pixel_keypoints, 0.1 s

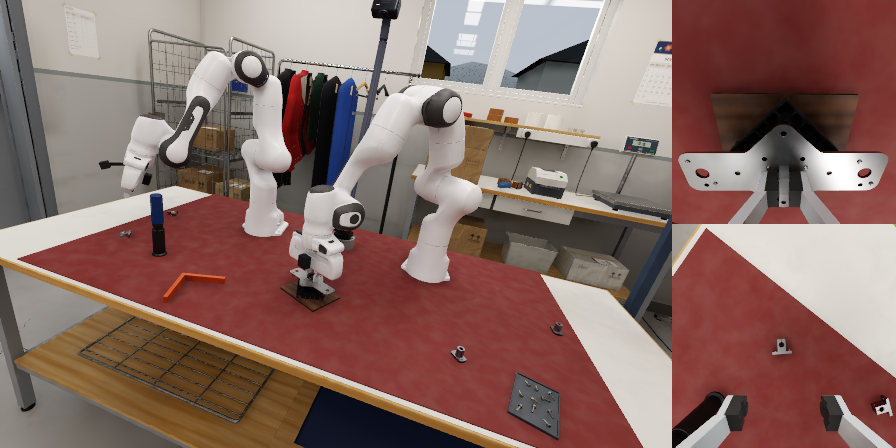R -748 -120 1184, -42 88 22, -33 -37 87, 61. L -74 162 1015, -13 93 35, 73 32 -60, 7. Camera 576, 13 -93 -35

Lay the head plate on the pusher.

R304404500 L479524500477578503474574497
